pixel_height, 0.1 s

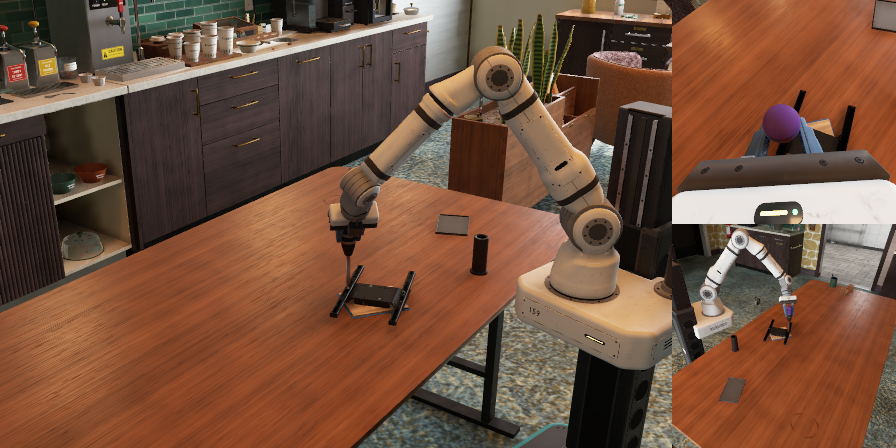R 29 758 1729, -10 79 60, 99 0 17, 37. Base. Camera 930, 0 39 92, 100 0 0

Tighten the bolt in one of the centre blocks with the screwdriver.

R348236169500500500463 B500500500
